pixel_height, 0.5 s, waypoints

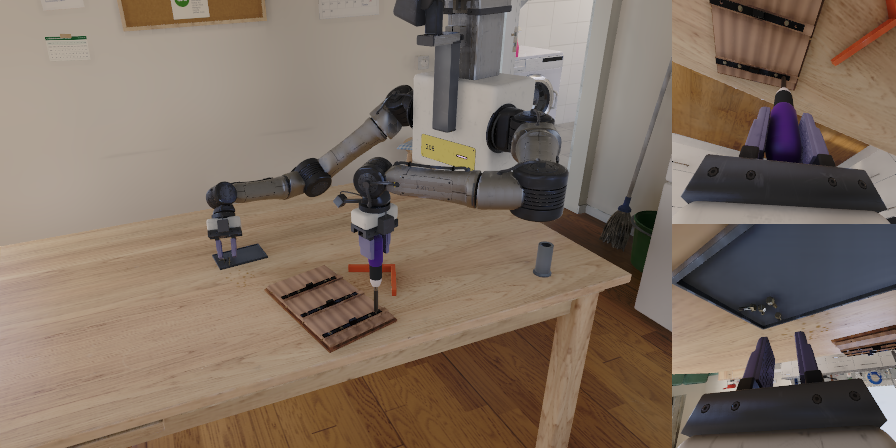R -348 718 1332, 10 82 -57, 99 0 16, 28. L 63 567 1047, -1 100 0, 80 0 61, 34. Base. Camera 763, -2 43 90, 100 4 0

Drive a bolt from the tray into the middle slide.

R226253045 L374251189500500500467
